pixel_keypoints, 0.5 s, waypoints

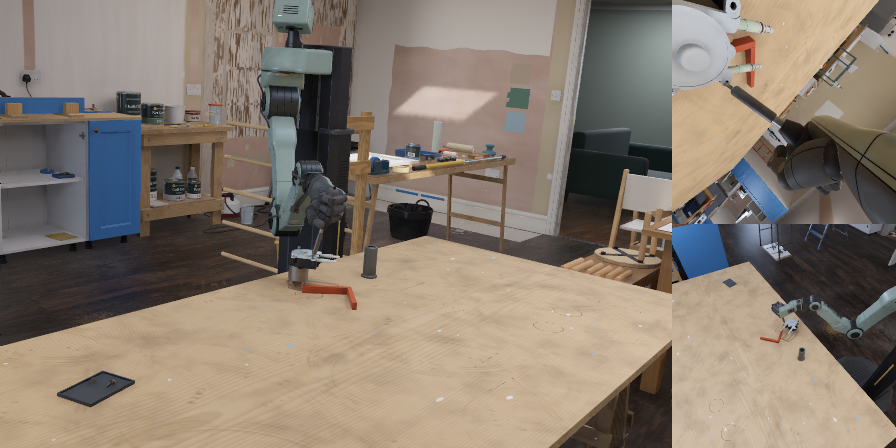R -53 -23 1846, -34 24 -91, 89 40 -23, 0, tips 44 75 124, 27 47 79, 7 46 79, -13 43 72. Base. Camera 615, 7 -97 -22

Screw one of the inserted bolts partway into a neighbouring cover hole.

R495471500475485500481489500t499503498i501509491m500509493r500508492
